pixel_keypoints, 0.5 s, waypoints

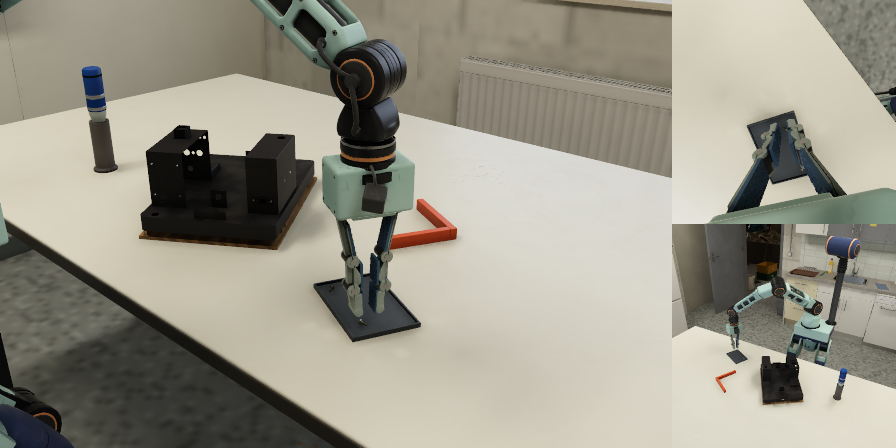R 38 91 898, 1 91 42, -95 14 -28, 14. Base. Camera 514, 0 -91 -42

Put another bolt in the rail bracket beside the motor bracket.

R536473506542593517527612495 B500500500
